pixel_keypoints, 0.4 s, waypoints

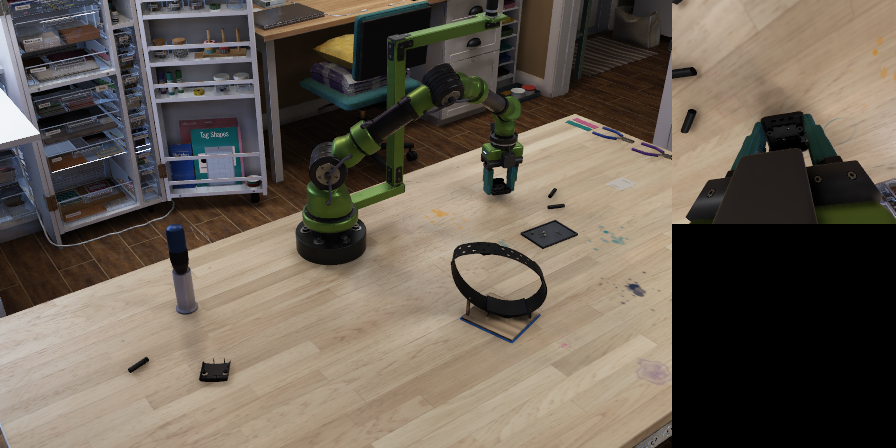R 429 -98 2008, 3 85 52, -97 15 -20, 54. Camera 1757, -3 -86 -52

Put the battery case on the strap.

R675380423683443425657448427
